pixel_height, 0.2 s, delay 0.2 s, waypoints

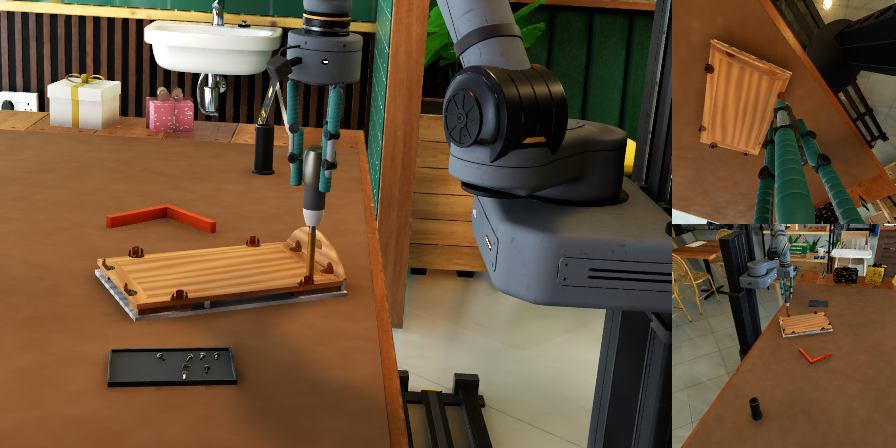R -8 348 1430, -2 100 2, 100 1 3, 37. Base. Camera 528, 2 28 96, 100 -6 0

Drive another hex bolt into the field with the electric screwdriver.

R314179176500500500483 B500500500
